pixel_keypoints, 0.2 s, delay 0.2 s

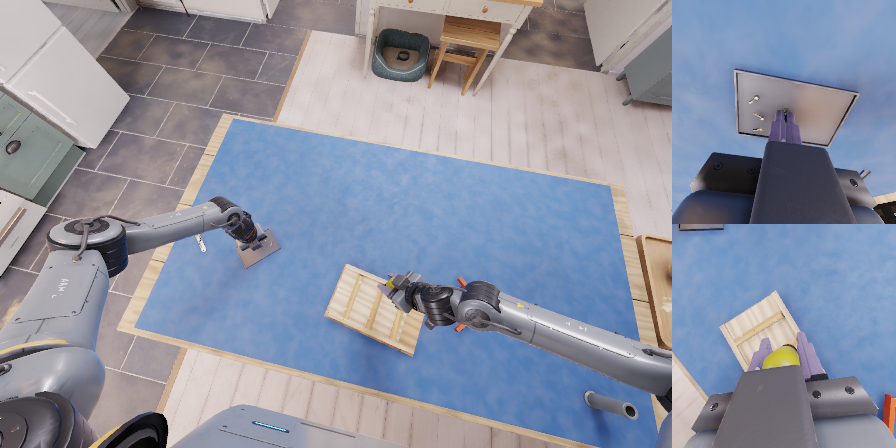R 152 174 744, -36 -1 93, 70 -66 27, 36. L -294 76 955, -1 34 94, -84 51 -19, 2. Base. Camera 933, 0 -36 -93

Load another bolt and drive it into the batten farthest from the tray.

R576604504548591510552583497 L412515502420530503423527501 B500500500
